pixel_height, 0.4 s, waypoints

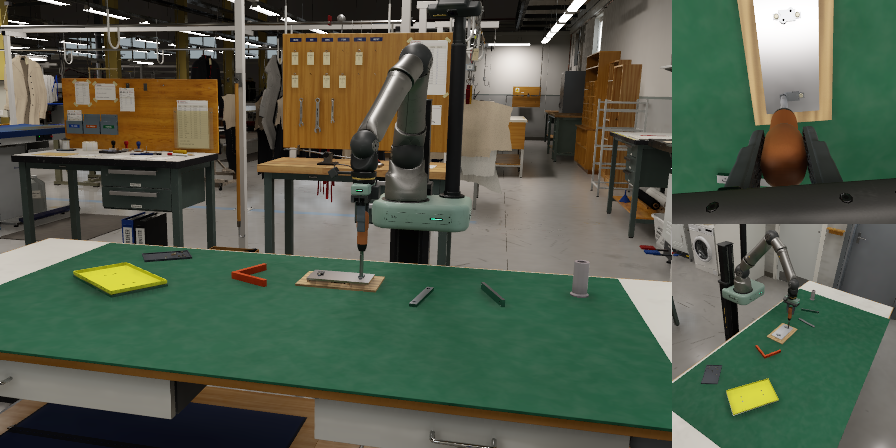R 78 361 1793, 0 100 0, 23 0 97, 34. Base. Camera 532, 0 20 98, 100 -1 0

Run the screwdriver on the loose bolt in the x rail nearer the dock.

R361226166499500500466 B500500500
